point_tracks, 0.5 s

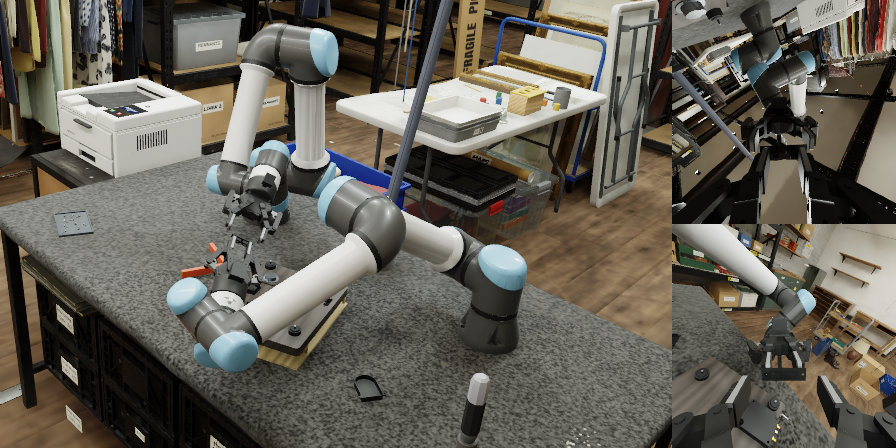R -209 13 1687, -18 70 -69, -89 -42 -19, 70. L -217 56 1643, 10 -72 69, -90 -36 -25, 31. Camera 1032, 9 -89 -44
0: (258.1, 193.8, 1.769)
1: (262.6, 236.8, 1.695)
2: (227.2, 220.6, 1.678)
10: (228.2, 289.6, 1.560)
11: (228.2, 244.1, 1.636)
12: (249.1, 252.0, 1.649)

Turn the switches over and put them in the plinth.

0: (257.3, 196.7, 1.766)
1: (260.9, 238.9, 1.690)
2: (227.4, 223.6, 1.674)
10: (228.2, 289.6, 1.560)
11: (234.6, 246.5, 1.640)
12: (242.8, 249.6, 1.645)
